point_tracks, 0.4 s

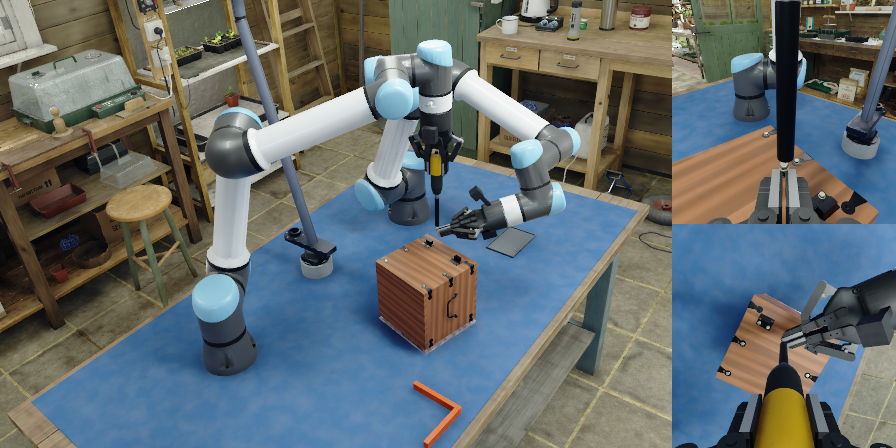R 244 -143 1518, 10 84 54, 89 16 -42, 29. L 287 16 1618, -93 29 21, 1 -55 84, 2. Camera 1183, -10 -84 -54
0: (434.8, 118.4, 1.453)
1: (425.8, 162.9, 1.528)
2: (445.3, 165.4, 1.507)
10: (491.3, 215.5, 1.594)
11: (445.0, 226.8, 1.628)
12: (446.2, 231.5, 1.609)

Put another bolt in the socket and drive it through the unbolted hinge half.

0: (434.7, 120.5, 1.455)
1: (427.8, 164.9, 1.529)
2: (443.1, 167.3, 1.511)
10: (491.3, 215.5, 1.594)
11: (445.1, 227.0, 1.627)
12: (446.1, 231.2, 1.610)
